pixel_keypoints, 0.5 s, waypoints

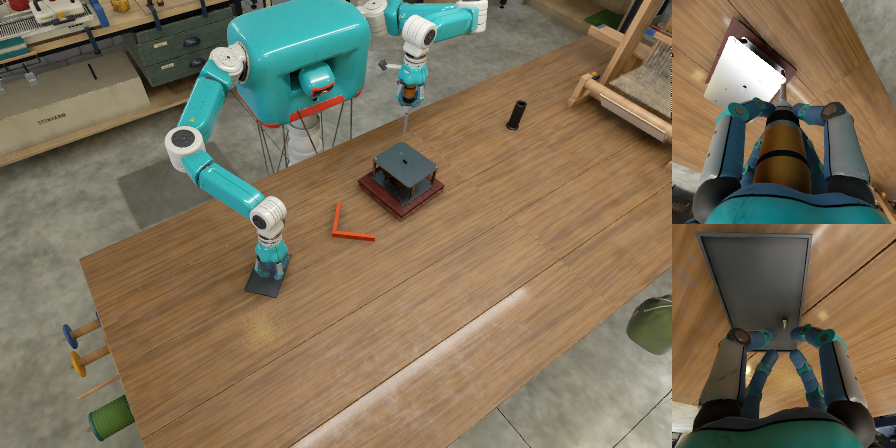R -174 131 1211, -4 73 69, 54 59 -60, 24, tips 0 -19 123, 19 0 123, 0 18 123, -19 0 123. L 220 -375 1311, 0 61 80, -56 -66 50, 28, tips 0 21 122, 22 0 122, 0 -21 122, -19 0 121. Base. Camera 1845, 0 -62 -79

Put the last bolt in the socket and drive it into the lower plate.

R435535520433569520442587516t500500500i499500500m500500501r500500500 L577261499568309496574318502t500479489i470502482m500531480r528502482 B500500500
